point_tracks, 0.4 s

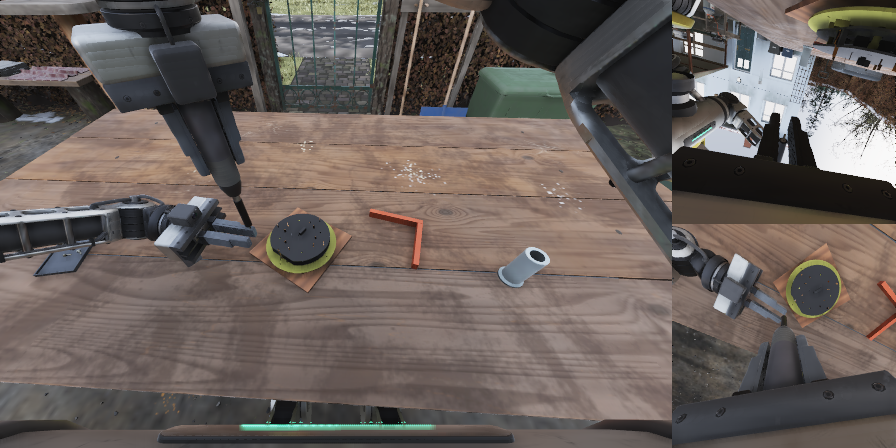R -140 -79 268, -1 64 77, 81 -44 38, 31. L -154 21 383, 98 14 -11, 18 -75 64, 12. Base. Head 0 50. Camera 438, 0 -64 -77
0: (158.2, 23.4, 0.176)
1: (195.1, 163.8, 0.258)
2: (238.5, 149.7, 0.277)
10: (181.2, 225.4, 0.396)
11: (248.9, 228.1, 0.393)
12: (240.9, 242.8, 0.373)
base: (0.000, 0.000, 0.000)
head: (0.000, 0.874)

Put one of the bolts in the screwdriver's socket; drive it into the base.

0: (270.2, 65.1, 0.224)
1: (267.2, 168.8, 0.308)
2: (293.7, 160.2, 0.326)
10: (214.3, 194.0, 0.415)
11: (276.4, 217.7, 0.426)
12: (267.8, 229.9, 0.409)
head: (-0.001, 0.872)
